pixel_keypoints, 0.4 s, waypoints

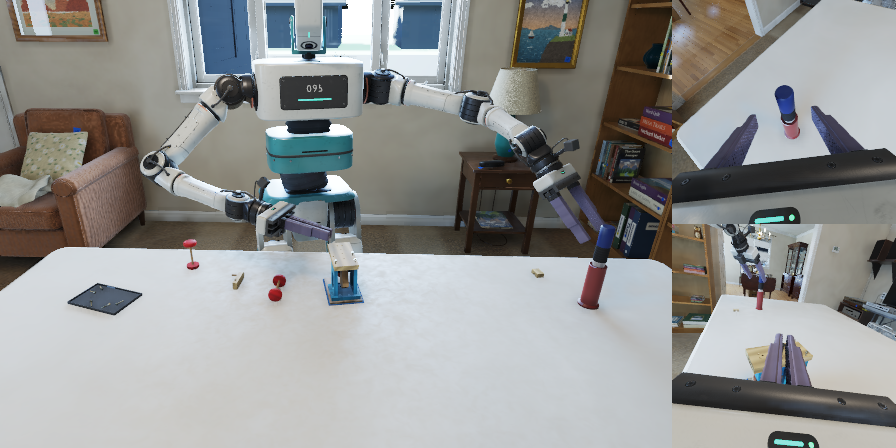R -25 25 1156, 92 28 -27, -36 36 -86, 6. L 607 16 1090, 49 85 -18, -73 29 -62, 89. Base. Camera 642, 0 -91 -40

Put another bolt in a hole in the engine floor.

R460500497503518494501522499 L723446500 B500500500
